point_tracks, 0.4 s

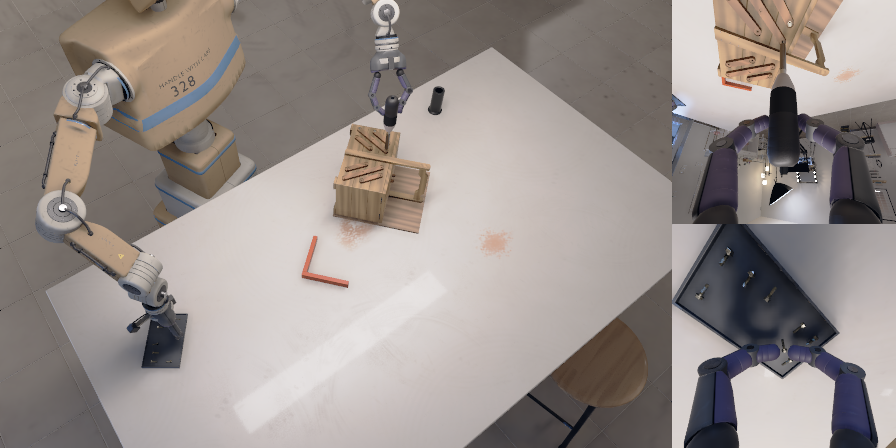R -435 266 1452, -5 51 86, -67 -65 35, 7, tips 0 -12 130, 0 12 130. L 144 -301 1446, 10 94 33, 98 -14 11, 28, tips 0 22 145, 0 -23 146. Base. Camera 2135, 0 -55 -84
0: (158.7, 307.2, 1.349)
1: (172.0, 328.3, 1.448)
2: (166.1, 320.8, 1.457)
3: (0.000, -0.012, 0.130)
4: (0.000, 0.012, 0.130)
10: (386.9, 60.4, 1.406)
11: (398.9, 106.8, 1.449)
12: (381.1, 109.0, 1.443)
13: (0.000, 0.022, 0.145)
14: (0.000, -0.023, 0.146)
base: (0.000, 0.000, 0.000)

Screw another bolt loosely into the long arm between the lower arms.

0: (158.6, 307.2, 1.349)
1: (172.0, 328.2, 1.448)
2: (166.1, 320.8, 1.457)
10: (387.0, 59.2, 1.403)
11: (396.2, 106.1, 1.445)
12: (383.9, 107.6, 1.441)
13: (0.000, -0.005, 0.133)
14: (0.000, 0.018, 0.124)
